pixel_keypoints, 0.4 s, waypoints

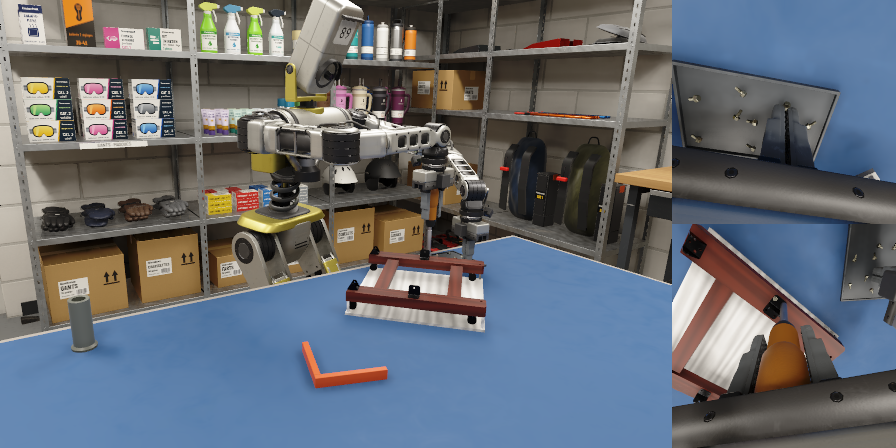R 255 -28 1355, -1 96 27, 79 -16 59, 35. L 391 104 1505, -1 96 26, 43 24 -87, 2. Base. Camera 507, 1 -96 -26

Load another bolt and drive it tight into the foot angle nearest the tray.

R596420501590487509596486494 L633494500631552503628550497
